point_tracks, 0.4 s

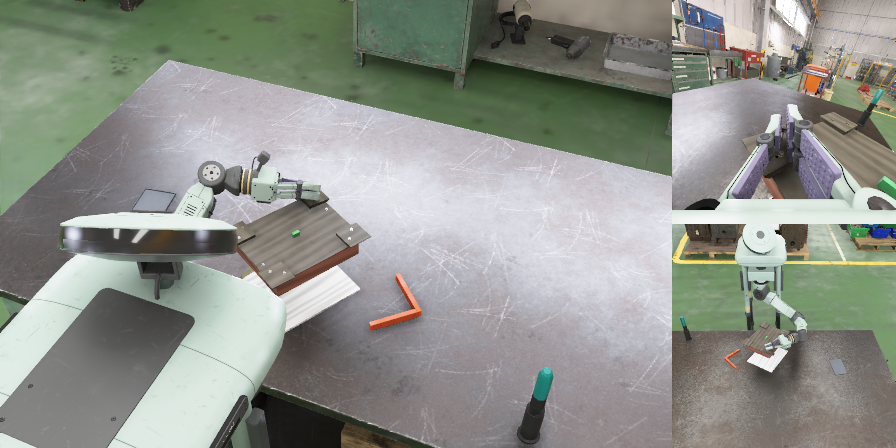R -55 -85 1870, 99 11 4, -3 54 -84, 5. Base. Camera 1448, -1 -73 -69
0: (263.4, 182.7, 1.866)
1: (312.8, 185.6, 1.881)
2: (312.3, 190.8, 1.860)
base: (0.000, 0.000, 0.000)

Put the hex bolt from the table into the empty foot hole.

0: (263.5, 183.8, 1.868)
1: (312.8, 187.2, 1.881)
2: (312.4, 191.3, 1.864)
